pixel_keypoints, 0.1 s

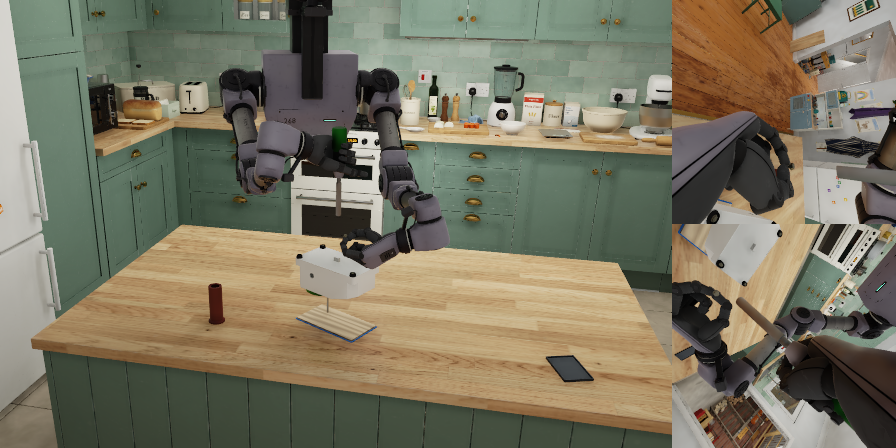R 62 -134 1514, 96 23 -17, 18 0 98, 0, tips 33 78 94, 26 110 121, 5 38 67, -11 32 64, -25 28 65. L 19 39 1597, -81 -28 52, 52 -75 40, 0, tips 16 -39 108, 21 -50 109, 5 -44 67, -12 -42 59, -27 -39 53. Base. Camera 901, 1 -94 -33

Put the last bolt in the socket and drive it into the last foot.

R477398499524413499526415499t500500499i500500500m501507493r500510490l499510480 L547544499509517499505526499t502497499i500504497m500500500r500500500l500500500 B502500500
